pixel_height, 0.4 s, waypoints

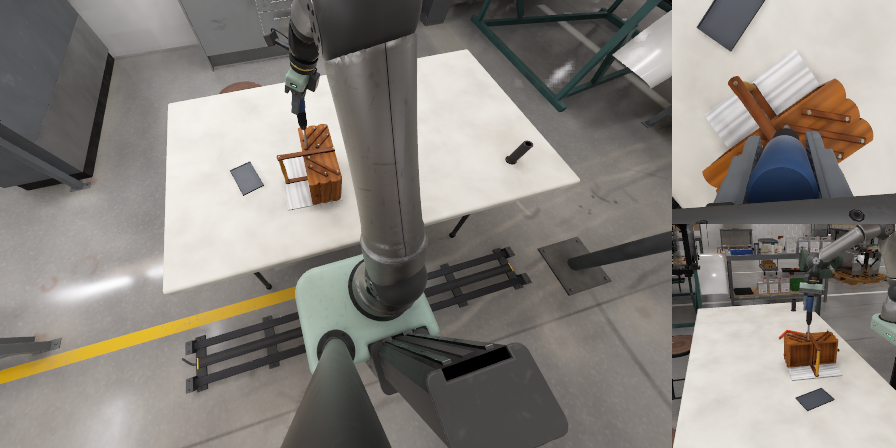R -114 468 596, -25 96 8, 31 0 95, 34. Base. Camera 803, 0 91 40, 100 0 0

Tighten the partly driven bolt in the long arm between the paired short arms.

R297105329500500500490 B500500500
